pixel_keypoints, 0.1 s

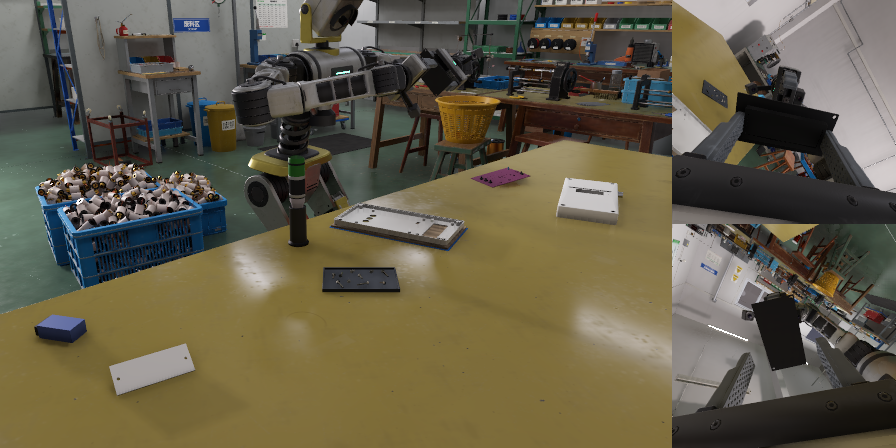R 213 -374 1362, 52 -28 81, -62 54 58, 74. L 255 -399 1423, -54 30 -79, -59 -80 10, 88. Base. Camera 490, 0 -93 -36

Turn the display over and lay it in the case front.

R563284504596258501571296503 L612268500584251500607295500
